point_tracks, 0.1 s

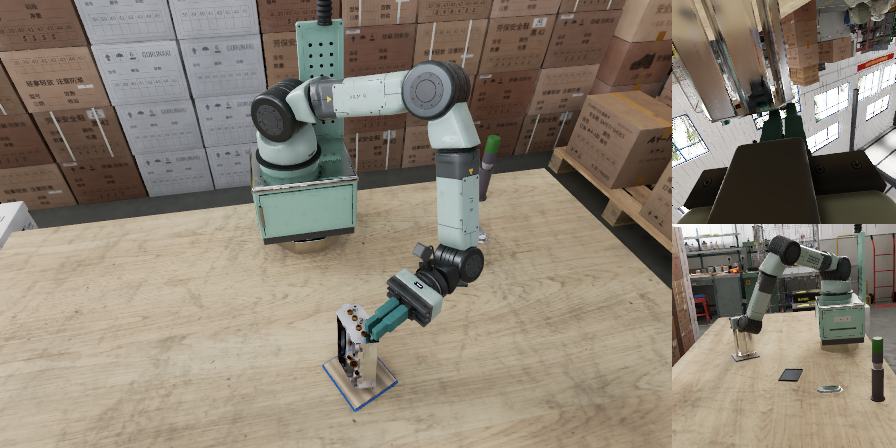R 69 181 719, -77 48 -41, 63 50 -59, 8. Camera 800, -1 -76 -65
0: (421.5, 288.8, 0.769)
1: (368.8, 321.4, 0.728)
2: (379.9, 331.9, 0.711)

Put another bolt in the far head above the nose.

0: (421.3, 289.9, 0.769)
1: (370.3, 324.0, 0.726)
2: (378.1, 331.5, 0.714)
